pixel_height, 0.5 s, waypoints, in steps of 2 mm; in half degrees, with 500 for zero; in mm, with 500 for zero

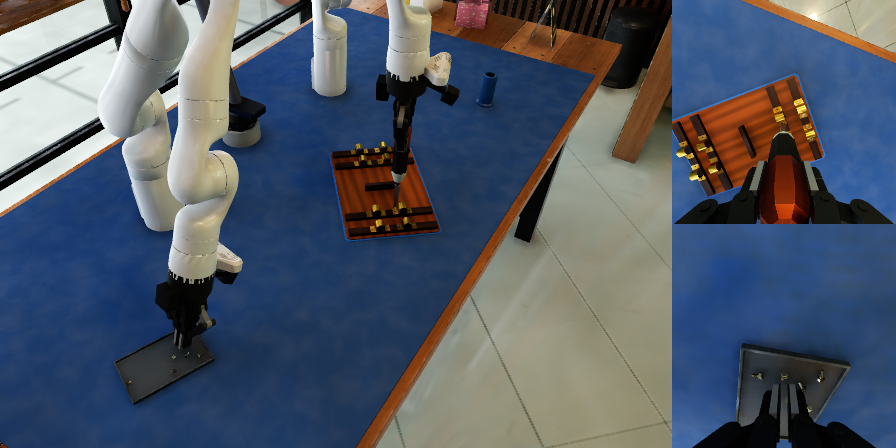R -267 818 567, -23 94 -25, 74 0 -67, 6. L 131 638 909, 3 100 -1, -23 0 -97, 30. Camera 1617, 0 70 72, 100 0 0

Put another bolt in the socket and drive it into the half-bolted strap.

R183337394500499500502 L401138484500500500470
